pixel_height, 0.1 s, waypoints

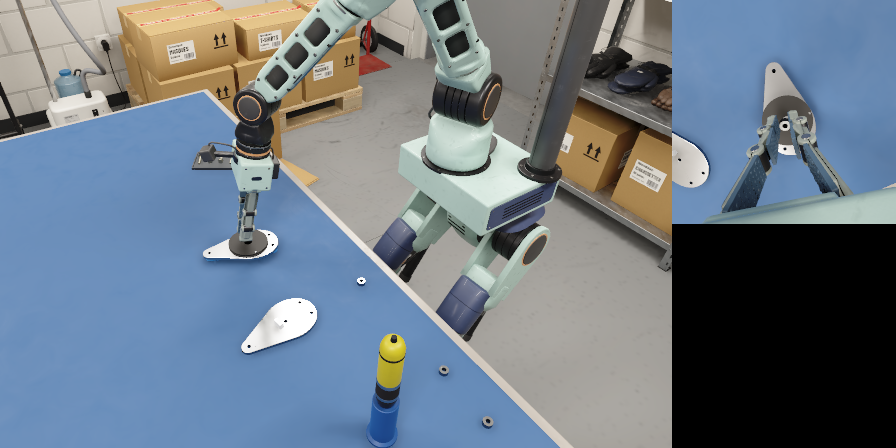R -181 689 808, -17 98 -6, -32 0 95, 16. Camera 752, 1 64 77, 100 -1 0

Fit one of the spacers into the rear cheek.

R245229058499501500495
